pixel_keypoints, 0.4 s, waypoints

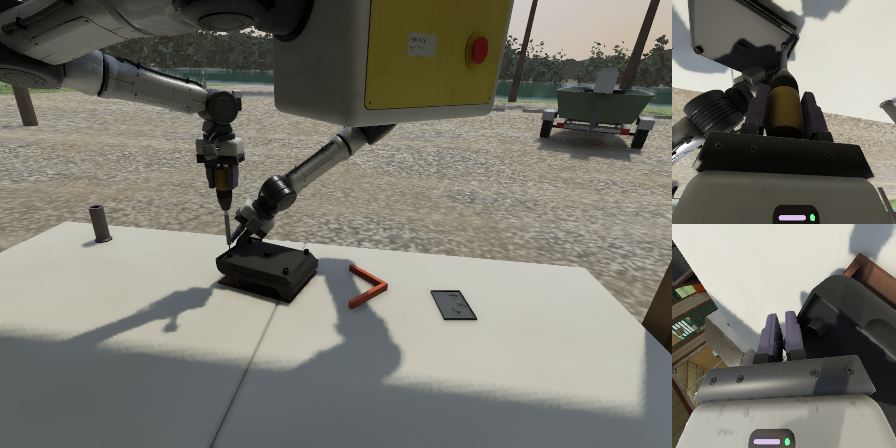R -271 39 988, -69 70 20, 71 60 36, 8. L -268 -99 856, -3 92 39, -100 -7 7, 37. Base. Camera 1287, 3 -92 -40

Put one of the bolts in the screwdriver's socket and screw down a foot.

R429477502396517501407528503 L383363502378438502397440503 B500500500
